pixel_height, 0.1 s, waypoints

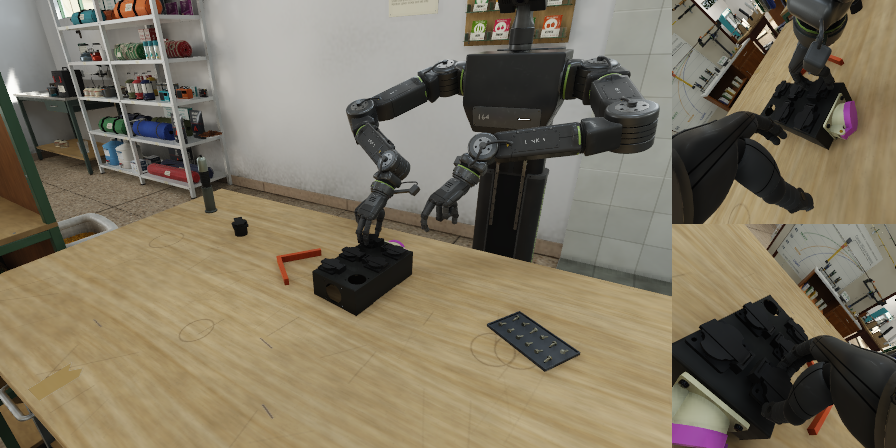R 70 483 954, -9 100 1, -66 -5 -75, 40, tips 13 12 105, 20 65 105, 6 64 105, -9 36 47, -18 35 43. L 240 424 897, 0 100 0, 94 0 34, 71, tips 13 2 104, 20 -81 105, 6 -81 106, -8 -34 55, -18 -33 50. Base. Camera 577, -2 42 91, 100 5 0

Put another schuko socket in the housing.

R370239085501500499486t501522495i499490498m500490497r500500500l500500500 L439222153500501500501t500500500i500500500m500500500r500500499l500500500 B500500500
